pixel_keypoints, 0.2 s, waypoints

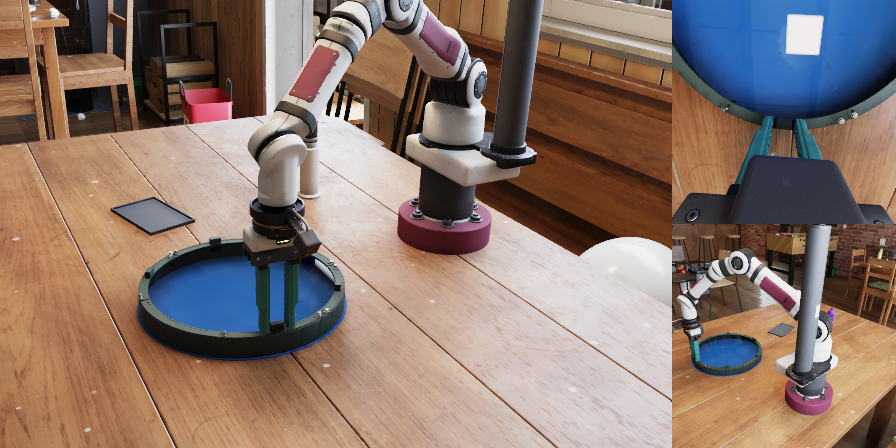R -79 130 1017, -3 91 41, 90 -15 40, 25. Camera 585, 3 -91 -41

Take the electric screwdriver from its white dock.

R441505500426630499456620500
